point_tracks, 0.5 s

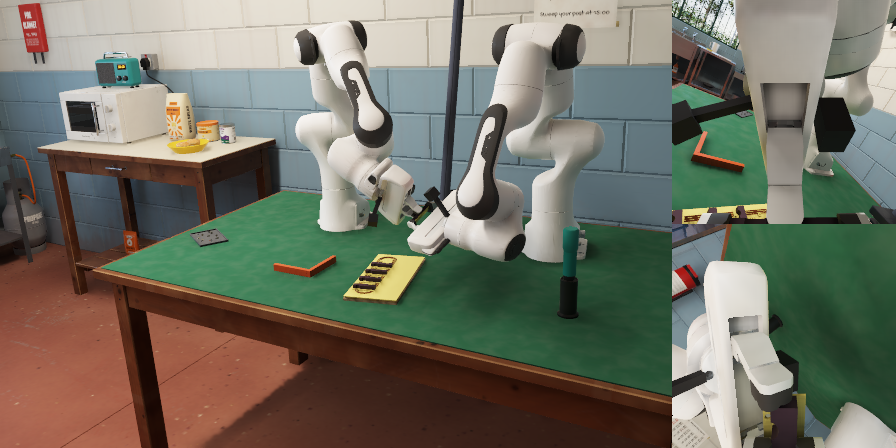R 203 -30 1756, 75 59 -30, -4 48 88, 12. L 217 -23 1744, -66 -27 70, 66 -65 38, 59. Camera 729, -7 -95 -30
0: (378.8, 183.9, 1.791)
1: (415.9, 207.9, 1.742)
2: (414.1, 214.2, 1.770)
10: (458.2, 227.0, 1.660)
11: (430.3, 204.0, 1.758)
12: (411.1, 223.9, 1.729)

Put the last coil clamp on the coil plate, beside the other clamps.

0: (378.7, 184.0, 1.792)
1: (415.4, 209.3, 1.748)
2: (414.3, 213.3, 1.765)
10: (459.6, 227.3, 1.657)
11: (434.1, 201.6, 1.759)
12: (409.7, 226.9, 1.722)
